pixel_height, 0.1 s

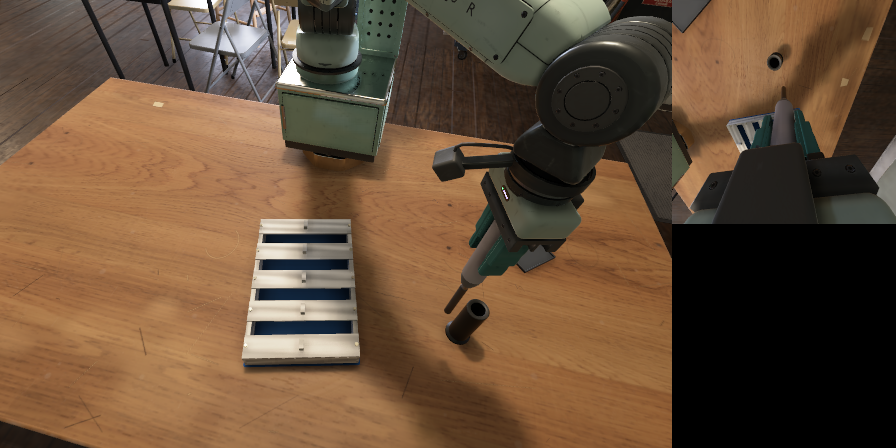R 201 345 229, 0 100 -1, 3 -1 -100, 30. Camera 651, 3 79 62, 100 -4 0

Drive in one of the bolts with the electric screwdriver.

R444264292500500500470
